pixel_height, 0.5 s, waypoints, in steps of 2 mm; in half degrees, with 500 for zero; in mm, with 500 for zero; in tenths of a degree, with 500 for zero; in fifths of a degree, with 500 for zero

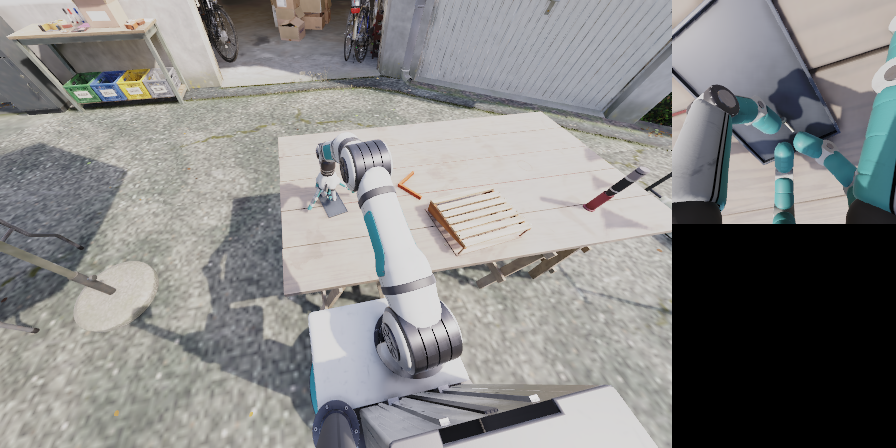R -34 796 723, 0 100 0, -46 1 89, 19, tips 0 -18 133, 113 -37 129, 10 14 133, -10 14 133, -113 -37 129. Base. Head -11 55. Camera 1573, 0 82 58, 100 0 0

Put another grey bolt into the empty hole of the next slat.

R327198380500504500499t500500500i500500500m500500500r499500500l500500500 B500500500
